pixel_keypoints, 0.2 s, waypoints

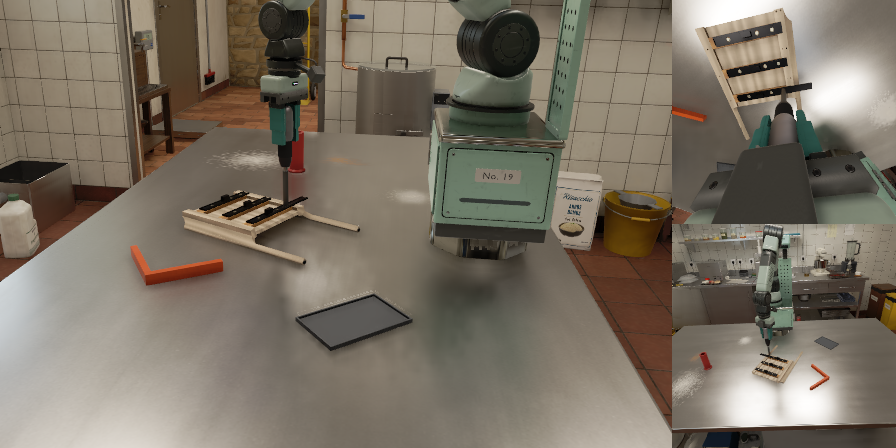R -102 -176 1233, -2 94 35, 53 -29 80, 34. Camera 469, 3 -93 -36

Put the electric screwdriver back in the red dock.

R448283502447374513452372491
